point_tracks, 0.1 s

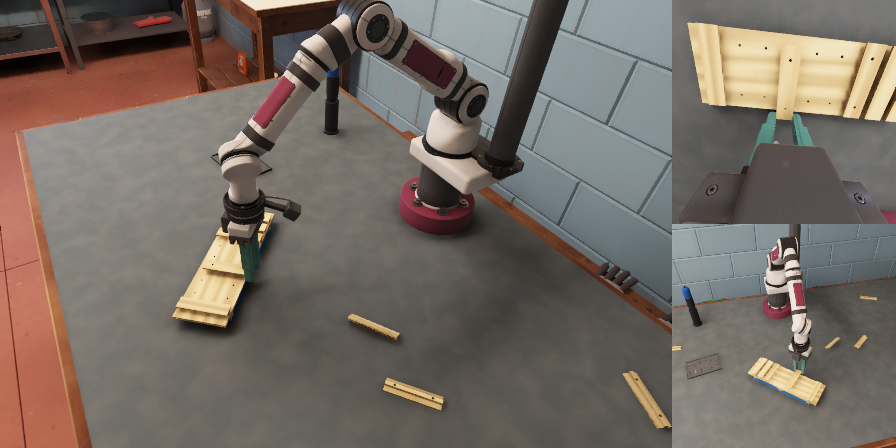R -160 86 873, -4 76 65, 17 -64 75, 22. Camera 685, 4 -75 -66
0: (245.8, 220.2, 0.795)
1: (247.5, 276.3, 0.857)
2: (254.3, 260.4, 0.889)

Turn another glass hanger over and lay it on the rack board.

0: (246.0, 221.0, 0.796)
1: (248.1, 275.8, 0.861)
2: (253.9, 262.2, 0.888)
